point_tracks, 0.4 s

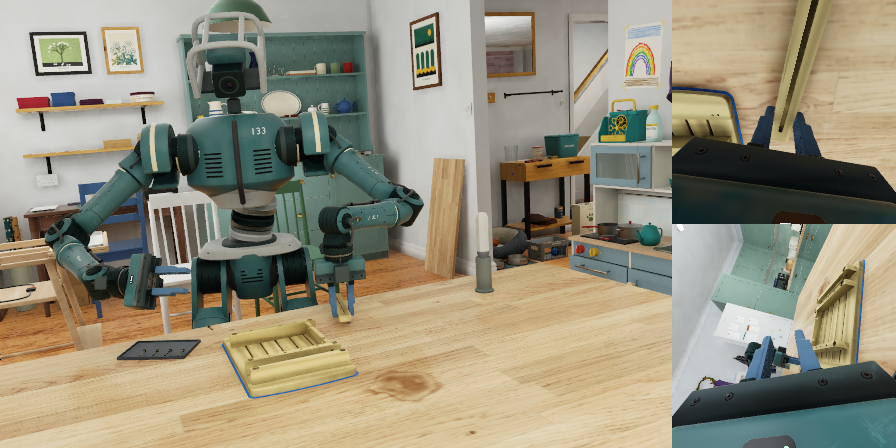R -314 116 1219, 94 -5 -34, -6 95 -30, 31. L 15 197 1358, 8 98 16, 99 -10 11, 27. Base. Camera 447, -8 -98 -16
0: (132.7, 281.1, 1.260)
1: (182.7, 267.8, 1.226)
2: (179.4, 292.1, 1.211)
10: (337.6, 258.2, 1.339)
11: (351.9, 308.5, 1.361)
12: (331.7, 310.9, 1.355)
base: (0.000, 0.000, 0.000)

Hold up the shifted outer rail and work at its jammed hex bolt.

10: (336.5, 246.9, 1.335)
11: (345.1, 298.1, 1.356)
12: (336.3, 299.1, 1.353)
